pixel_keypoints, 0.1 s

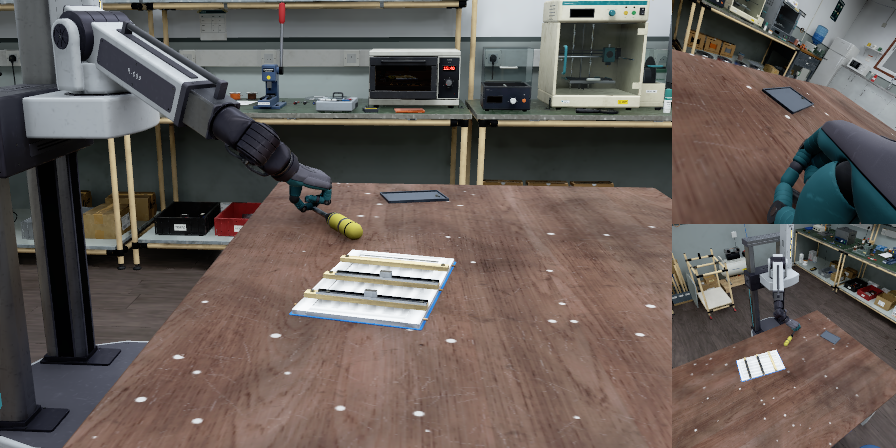R -49 -28 1624, 8 86 51, 87 -31 38, 0, tips 19 43 103, 20 53 103, 7 33 76, -8 29 69, -17 31 62. Base. Camera 1165, 0 -97 -26

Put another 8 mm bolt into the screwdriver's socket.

R467410497473483500481478499t499503498i500498499m500500500r500500498l501500501
